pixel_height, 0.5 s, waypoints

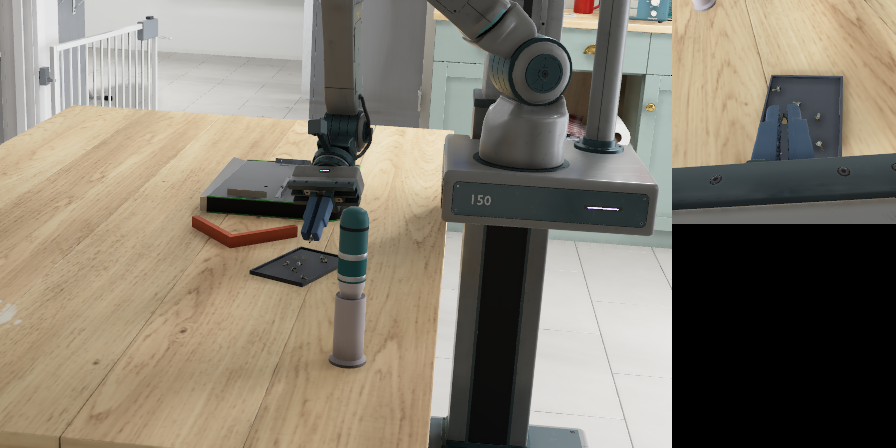R -14 524 1669, -21 56 -80, -95 10 31, 6. Base. Camera 581, 1 29 96, 100 -4 0

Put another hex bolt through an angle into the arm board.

R284187089529538454494 B500500500
